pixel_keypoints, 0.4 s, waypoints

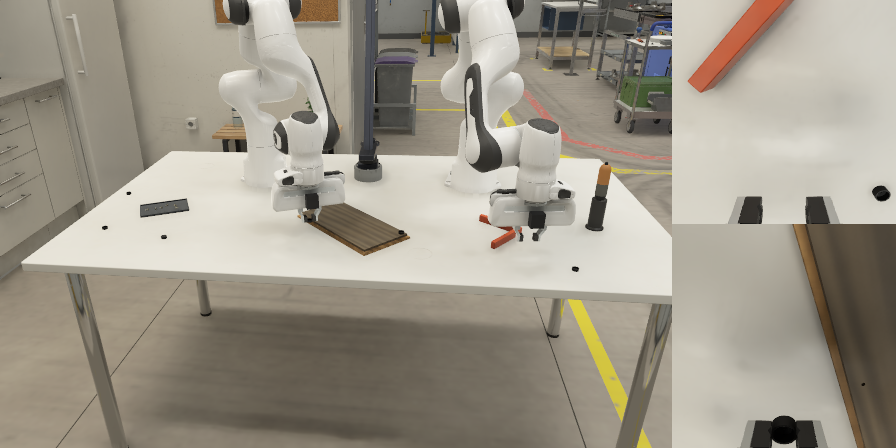R -73 -19 1506, 2 91 42, 96 -13 24, 15. L 475 30 1353, 2 91 42, 100 -1 -2, 27. Camera 1439, -3 -91 -42

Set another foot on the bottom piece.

R493429518489491516498488518 L736467476737534479719537474
